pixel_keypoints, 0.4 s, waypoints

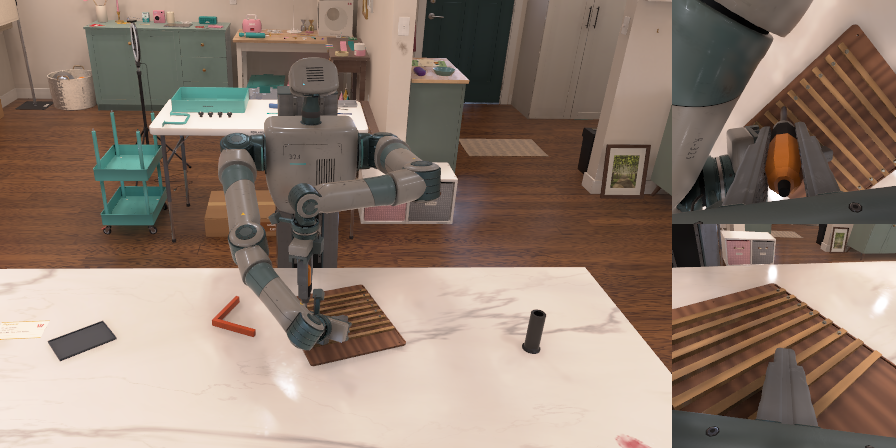R 19 267 1655, 35 5 93, 91 21 -36, 0. L -81 174 1568, -2 89 45, 24 -43 87, 27. Base. Camera 1775, 3 -89 -45

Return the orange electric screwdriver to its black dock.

R490650501503641501509645501 L477513484478568483475579488 B500500500
